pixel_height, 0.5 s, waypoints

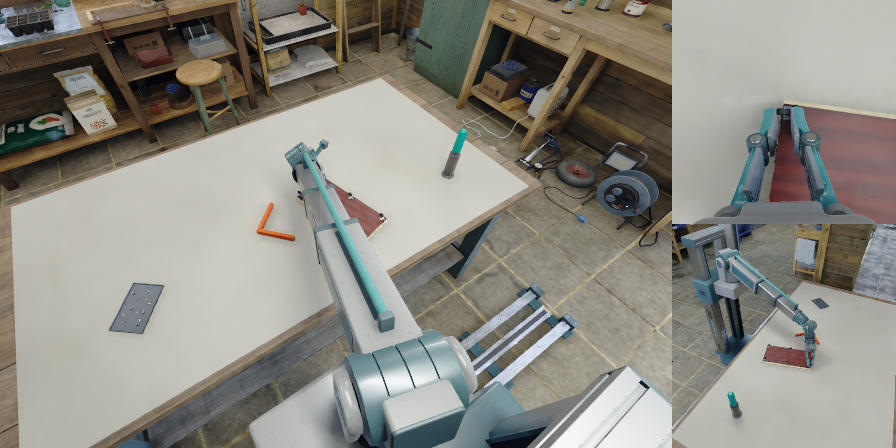R -61 866 889, 22 84 49, 85 8 -52, 14. Base. Camera 902, 0 79 61, 100 0 0

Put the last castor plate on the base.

R319175036500500500510 B500500500
